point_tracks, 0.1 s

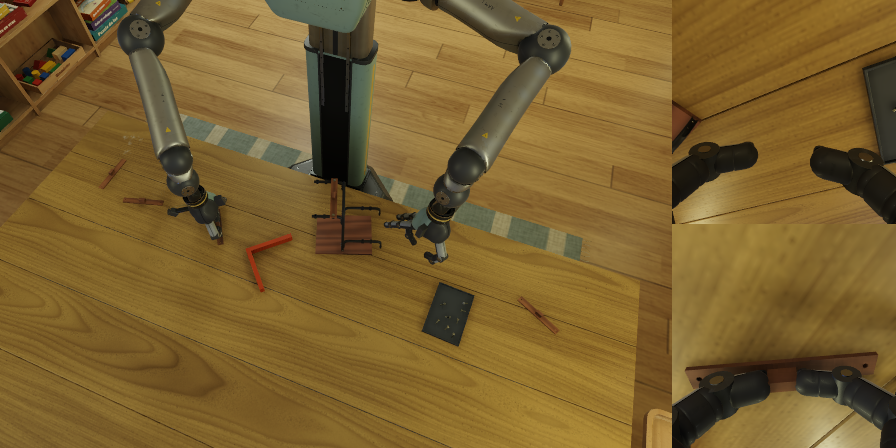R -336 5 1342, 16 47 87, -22 -84 50, 13, tips 0 -17 128, 23 96 135, 0 14 129, -23 86 142. L 212 67 1188, -16 60 79, 63 67 -39, 31, tips 0 25 129, 23 -103 129, 0 -24 131, -23 -102 129. Base. Camera 1143, 0 -53 -85
0: (201.1, 203.6, 1.238)
1: (218.6, 229.7, 1.334)
2: (217.5, 220.0, 1.351)
3: (0.000, -0.017, 0.128)
4: (0.023, 0.096, 0.135)
5: (0.000, 0.014, 0.129)
6: (-0.023, 0.086, 0.142)
10: (433.6, 220.8, 1.094)
11: (425.6, 256.3, 1.178)
12: (411.5, 242.3, 1.198)
13: (0.000, 0.025, 0.129)
14: (0.023, -0.103, 0.129)
15: (0.000, -0.024, 0.131)
16: (-0.023, -0.102, 0.129)
base: (0.000, 0.000, 0.000)

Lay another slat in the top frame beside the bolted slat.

0: (200.9, 203.1, 1.237)
1: (218.4, 227.6, 1.336)
2: (217.8, 221.8, 1.346)
3: (0.000, -0.014, 0.127)
4: (0.023, 0.089, 0.140)
5: (0.000, 0.008, 0.127)
6: (-0.023, 0.089, 0.140)
10: (433.6, 220.9, 1.094)
11: (425.6, 256.5, 1.178)
12: (411.5, 242.4, 1.198)
